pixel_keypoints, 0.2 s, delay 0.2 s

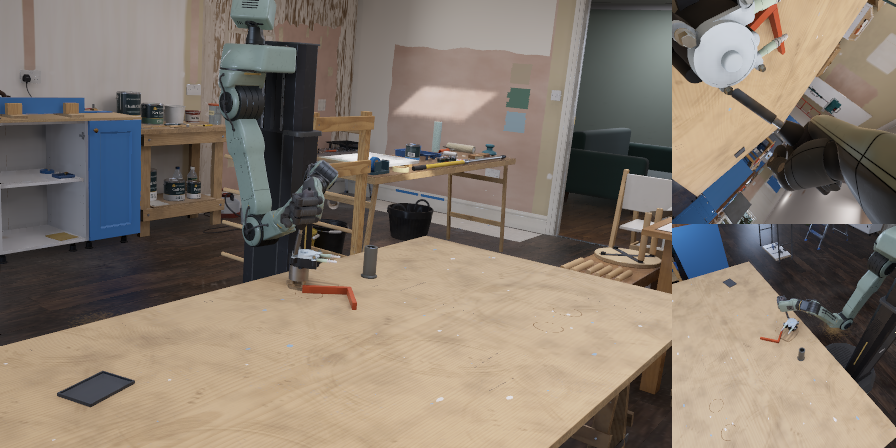R -143 -26 1870, -77 17 -61, 61 46 -64, 0, tips 44 74 124, 27 46 79, 7 46 79, -13 43 72. Base. Camera 615, 7 -97 -22

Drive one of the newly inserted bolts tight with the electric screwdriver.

R479473501441481501445486501t499503498i501509491m500509494r500508492 B500500500
